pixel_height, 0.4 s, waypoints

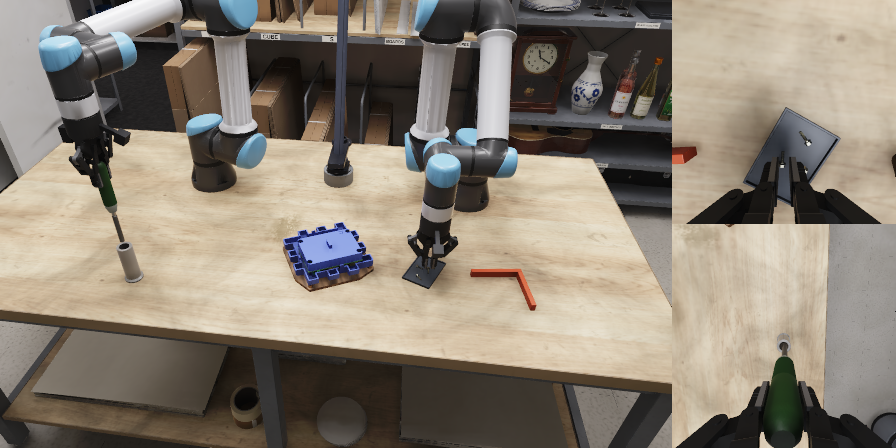R -540 597 983, 0 100 -1, -16 -1 -99, 30. L 242 867 991, 0 100 1, -100 -1 5, 11. Camera 917, 0 60 80, 100 0 0

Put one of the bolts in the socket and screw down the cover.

R099170326500499500480 L429259050500500500500
